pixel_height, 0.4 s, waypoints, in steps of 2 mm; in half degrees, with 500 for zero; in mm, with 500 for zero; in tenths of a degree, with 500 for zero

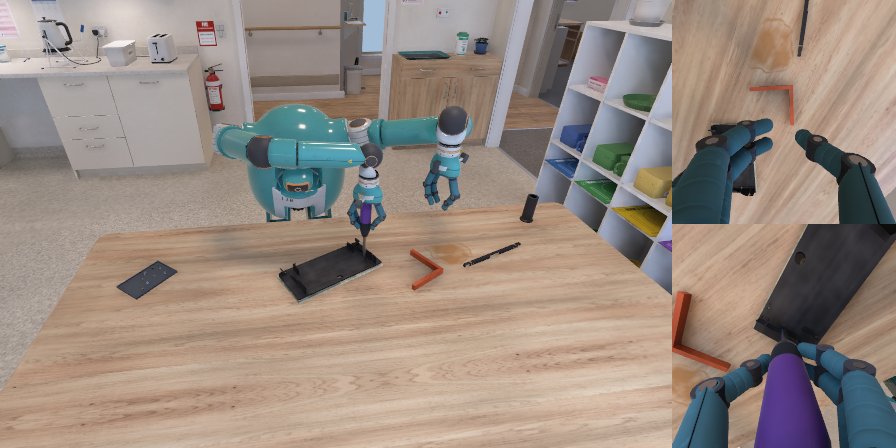R 96 684 1039, 0 100 4, -93 -1 38, 24, tips 0 -20 144, 12 22 146, -12 20 145. L 293 562 970, 0 100 0, 53 0 -85, 24, tips 0 21 145, 12 -20 147, -12 -20 147. Base. Camera 1586, 0 55 84, 100 0 0

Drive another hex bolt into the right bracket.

R365226445501500501485t500527487i500476491m500479491 L439201511500500500501t500501500i500500500m500499500 B500500500
